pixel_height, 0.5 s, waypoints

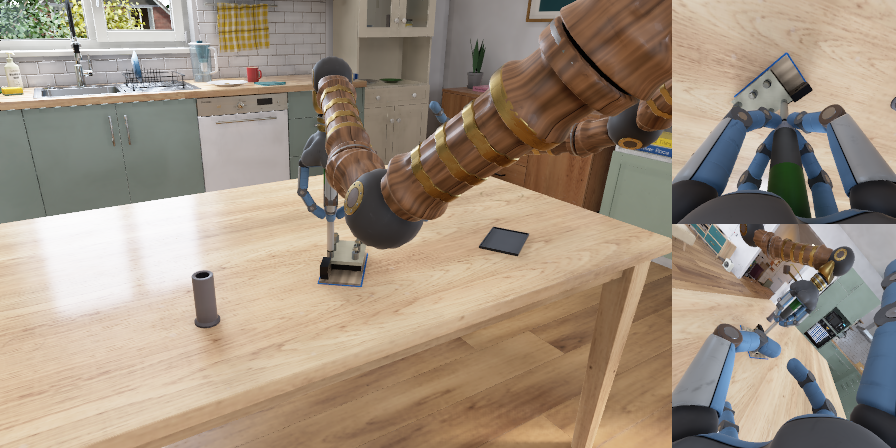R 228 331 1202, -71 0 -71, -71 0 71, 19, tips 0 -19 162, 146 0 157, 0 20 163, -146 0 158. L -10 382 1001, -1 100 -2, 0 -2 -100, 18, tips 0 20 176, 18 0 176, -1 -17 175, -19 2 176. Base. Camera 524, 0 38 93, 100 0 0

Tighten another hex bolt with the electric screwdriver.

R425164193500500500501t500500500i500500500m500500499r501500500 L330216132500500500485t500487492i478500486m501520486r522498486 B500500500
